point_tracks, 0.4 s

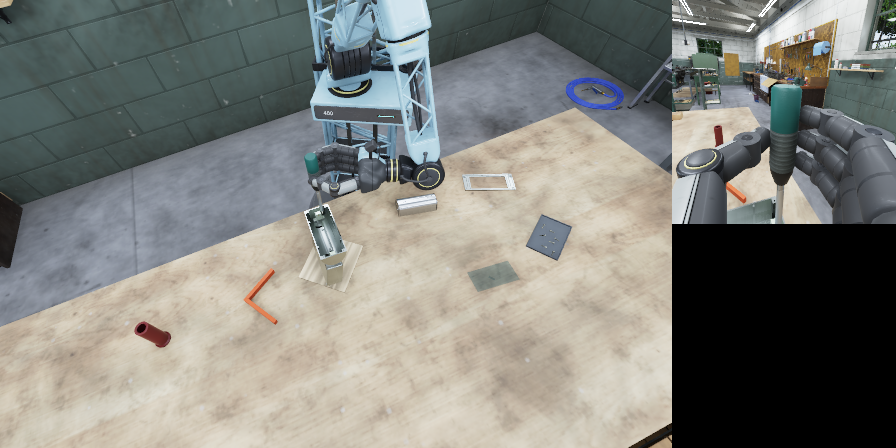R -47 -133 855, -100 2 8, 3 -83 56, 25, tips 0 -25 176, 30 23 177, 0 23 178, -30 23 178. Base. Camera 970, -10 -56 -82
0: (363.0, 170.5, 0.845)
1: (316.3, 178.5, 0.842)
2: (317.4, 165.8, 0.868)
3: (0.000, -0.025, 0.176)
4: (0.030, 0.023, 0.177)
5: (0.000, 0.023, 0.178)
6: (-0.030, 0.023, 0.178)
base: (0.000, 0.000, 0.000)

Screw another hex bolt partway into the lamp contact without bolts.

0: (362.5, 175.2, 0.858)
1: (316.7, 180.9, 0.860)
2: (317.4, 172.4, 0.877)
3: (0.000, -0.002, 0.167)
4: (0.030, 0.010, 0.173)
5: (0.000, 0.009, 0.173)
6: (-0.030, 0.008, 0.173)
